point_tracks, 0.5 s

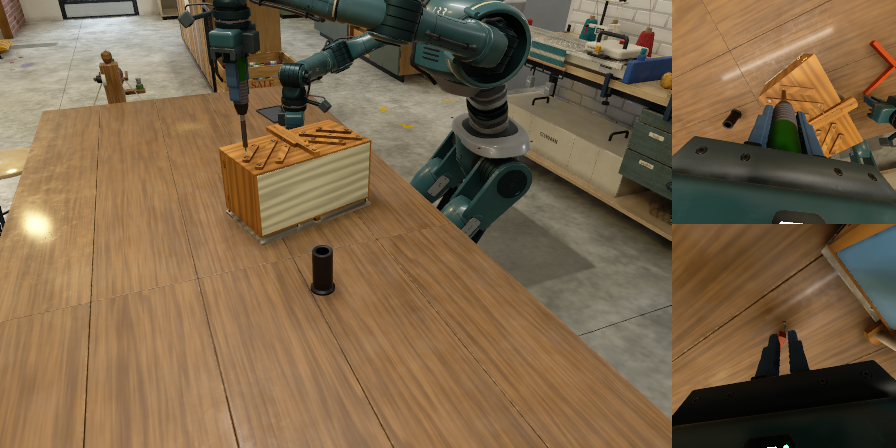R -110 -205 1378, 0 85 53, 3 53 -85, 13. L -190 -260 970, -1 85 53, 24 -51 82, 31. Base. Camera 1373, 0 -85 -53
0: (293.8, 107.8, 1.315)
1: (295.9, 147.3, 1.392)
2: (295.4, 152.1, 1.364)
10: (231.9, 25.7, 0.906)
11: (243.4, 86.8, 0.991)
12: (233.0, 94.4, 0.949)
base: (0.000, 0.000, 0.000)

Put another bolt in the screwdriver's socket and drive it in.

0: (293.8, 107.8, 1.315)
1: (295.9, 147.3, 1.392)
2: (295.5, 152.0, 1.364)
10: (233.1, 32.1, 0.912)
11: (241.5, 94.5, 0.984)
12: (237.2, 97.8, 0.966)
